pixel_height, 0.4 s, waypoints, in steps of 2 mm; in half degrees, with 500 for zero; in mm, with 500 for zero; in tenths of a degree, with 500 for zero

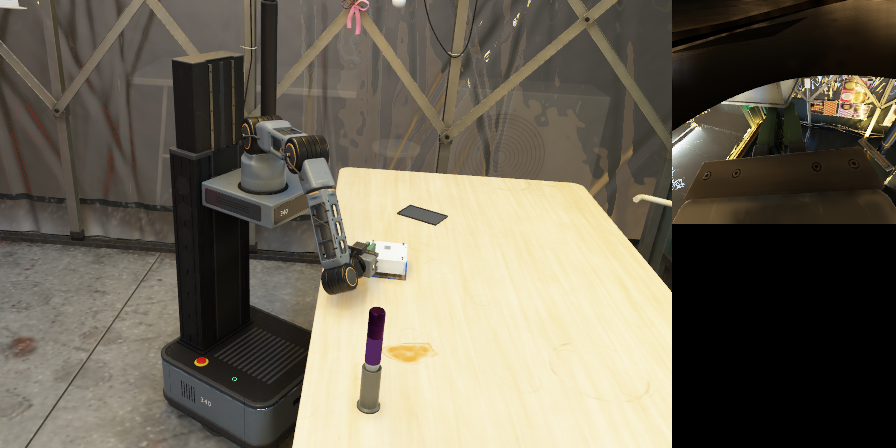R 132 774 1548, 44 -1 90, -90 1 44, 6. Base. Camera 1613, 2 41 91, 100 -5 0

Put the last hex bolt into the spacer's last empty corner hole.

R369249419501500501515 B500500500
